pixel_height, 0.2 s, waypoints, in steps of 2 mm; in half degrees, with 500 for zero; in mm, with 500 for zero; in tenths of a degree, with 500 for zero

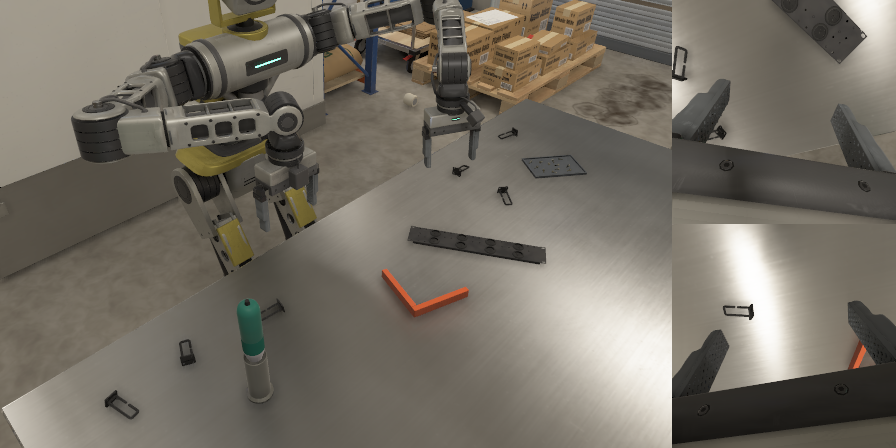R -92 644 855, 0 100 0, 71 0 71, 110. L 257 651 1065, 9 100 -2, -98 8 -19, 93. Base. Camera 1590, 0 62 78, 100 0 0

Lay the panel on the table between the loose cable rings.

R288210473500500500500 L455178452494459497498 B500500500
